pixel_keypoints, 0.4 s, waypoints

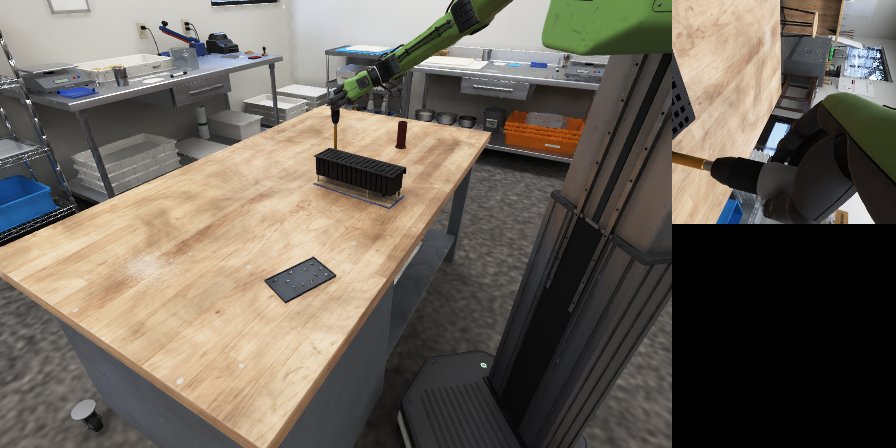R -1 -403 1248, -71 20 68, -55 45 -70, 27, tips 13 23 125, 24 65 125, 6 64 125, -10 43 56. Base. Camera 606, 0 -84 -54

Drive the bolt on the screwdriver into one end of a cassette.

R525298503501319499496323508t508538485i497482494m500487495r500500500 B500500500
